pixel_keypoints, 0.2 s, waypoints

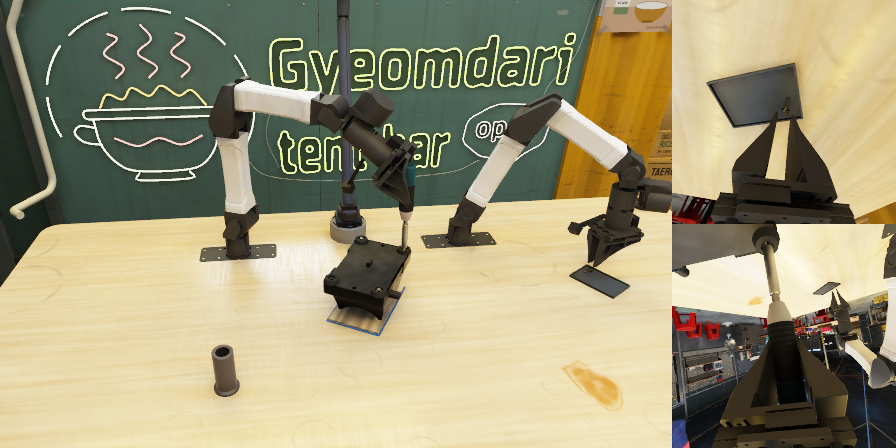R 155 -56 1154, 77 64 2, 36 -45 81, 31. L 638 91 1313, 4 88 47, -23 -45 86, 17. Camera 761, 1 -87 -49

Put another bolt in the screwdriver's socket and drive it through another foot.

R528409500567467504571455497 L764489500
